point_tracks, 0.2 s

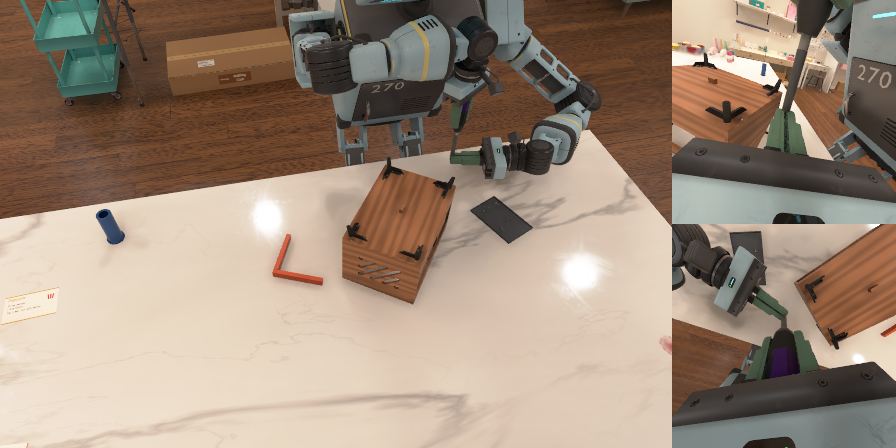R 297 -253 1207, 2 65 76, -70 56 -45, 29. L 308 -171 1303, -99 0 10, 7 -76 65, 3. Base. Camera 1082, -1 -65 -76
0: (467.3, 74.3, 1.116)
1: (464.2, 113.2, 1.218)
2: (452.3, 122.6, 1.196)
10: (501.3, 156.7, 1.291)
11: (453.4, 154.4, 1.310)
12: (454.1, 160.3, 1.296)
base: (0.000, 0.000, 0.000)

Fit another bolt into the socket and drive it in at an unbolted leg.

0: (467.5, 74.0, 1.115)
1: (460.8, 115.6, 1.211)
2: (455.8, 119.5, 1.202)
10: (501.3, 156.4, 1.290)
11: (453.4, 153.7, 1.310)
12: (454.3, 160.3, 1.294)
